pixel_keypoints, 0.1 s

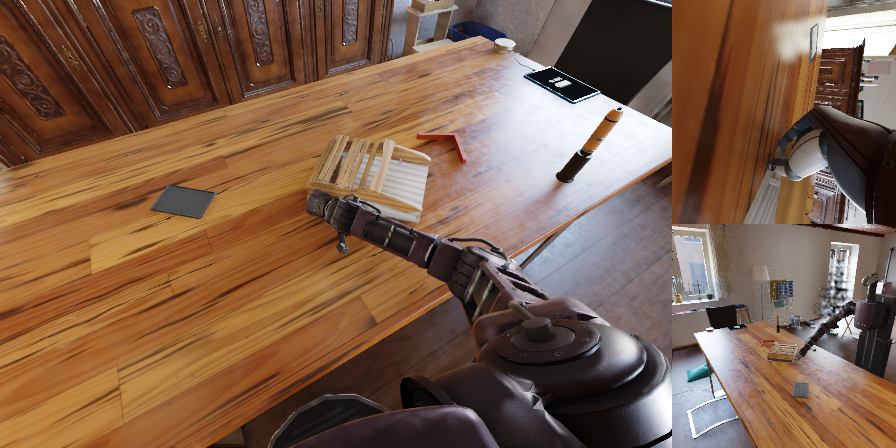R -28 -43 786, 23 -11 97, -95 -24 20, 12, tips 12 22 105, 12 56 106, 5 36 62, -9 34 56, -18 32 50. Base. Head -24 53. Camera 621, 0 -60 -80

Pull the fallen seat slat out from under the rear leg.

R475478503t500500500i500500500m500500500r500500500l500500500
